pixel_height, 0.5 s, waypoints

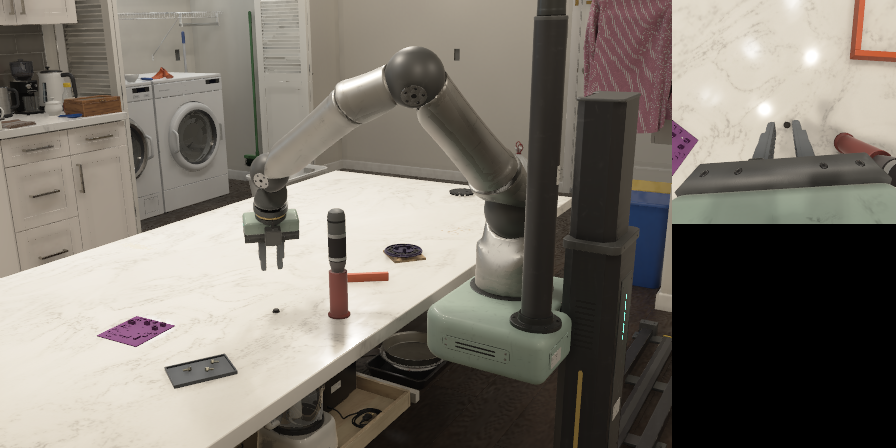R -151 494 1432, -6 94 32, 98 0 20, 23. Base. Camera 604, -1 28 96, 100 3 0

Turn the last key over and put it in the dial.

R274298032502502500500 B500500500
